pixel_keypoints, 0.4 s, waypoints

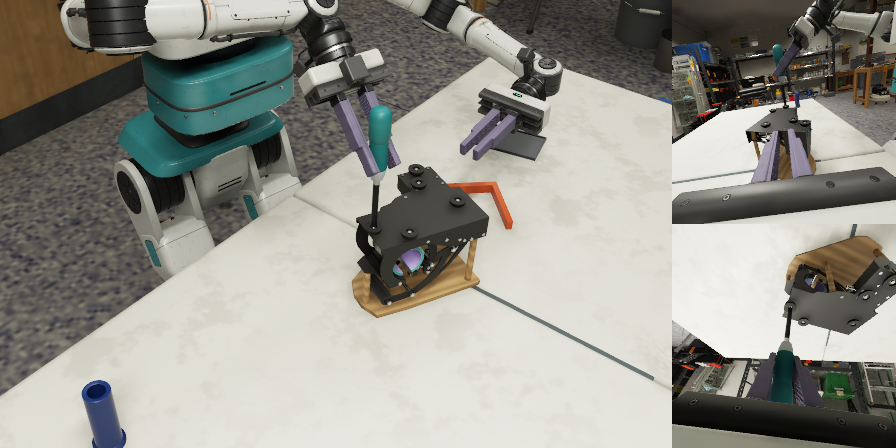R 69 -91 1200, 40 92 -3, 82 -34 46, 29. L 245 -135 1433, -64 59 -49, -76 -41 49, 16. Base. Camera 971, 2 -78 -63

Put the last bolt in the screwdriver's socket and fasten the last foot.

R513304502539416507550410496 L669336500 B500500500
